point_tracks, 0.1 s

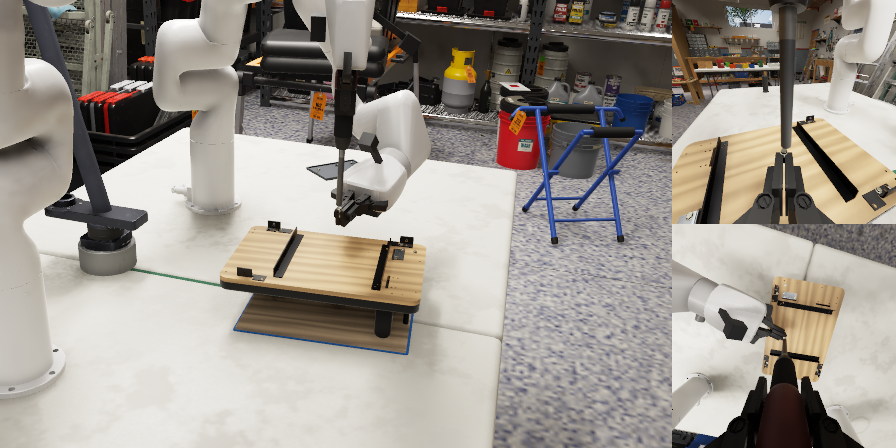R 14 -197 1074, -4 91 42, 0 42 -91, 34. L 18 -20 1176, -50 49 -72, -87 -24 43, 2. Camera 610, 5 -91 -40
0: (348.0, 13.5, 1.024)
1: (344.0, 90.1, 1.098)
2: (344.4, 98.9, 1.049)
10: (377.9, 178.8, 1.262)
11: (339.9, 209.3, 1.180)
12: (351.3, 212.4, 1.171)

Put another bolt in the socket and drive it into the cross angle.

0: (347.9, 12.8, 1.024)
1: (344.1, 92.1, 1.083)
2: (344.2, 95.4, 1.065)
10: (376.8, 175.9, 1.259)
11: (339.1, 206.6, 1.178)
12: (349.8, 209.5, 1.169)
